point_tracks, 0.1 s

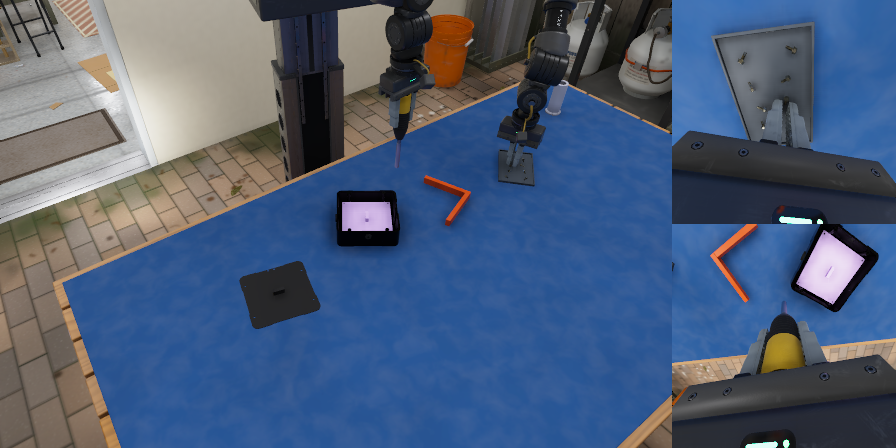R 152 -246 1144, 2 71 70, -77 46 -44, 36. L 503 -180 1398, 1 72 69, -84 -37 40, 7. Base. Camera 873, -2 -72 -70
0: (404.4, 69.0, 1.059)
1: (408.7, 112.8, 1.156)
2: (391.5, 121.5, 1.131)
10: (522.4, 123.4, 1.314)
11: (507.2, 158.2, 1.403)
12: (516.5, 161.2, 1.392)
base: (0.000, 0.000, 0.000)

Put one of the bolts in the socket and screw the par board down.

0: (404.3, 68.5, 1.059)
1: (403.3, 115.1, 1.147)
2: (397.1, 118.2, 1.138)
10: (521.6, 123.8, 1.315)
11: (506.5, 158.5, 1.404)
12: (516.4, 161.7, 1.393)
